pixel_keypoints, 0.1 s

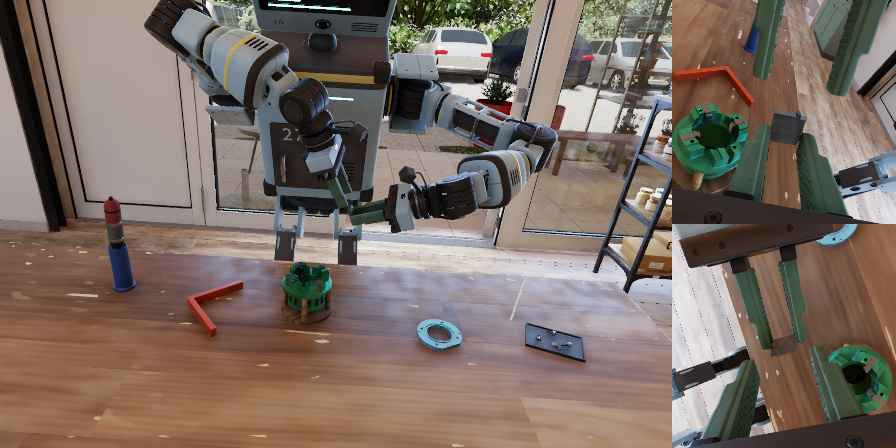R 16 -61 907, 35 77 53, -17 61 -78, 42. L 46 -18 933, -92 18 35, 17 -60 78, 23. Base. Camera 609, 5 -90 -44

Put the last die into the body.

R487388507511450506506475506 L575469500521481491520490509 B500500500
